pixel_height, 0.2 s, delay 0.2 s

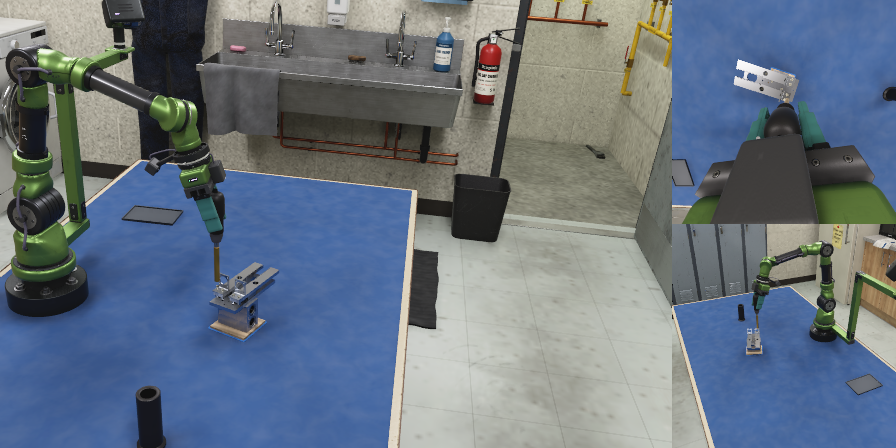R -202 570 1206, 31 95 1, 0 1 -100, 40. Camera 832, 3 42 91, 100 -6 0

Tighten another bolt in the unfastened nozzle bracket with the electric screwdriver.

R213222251500500500460
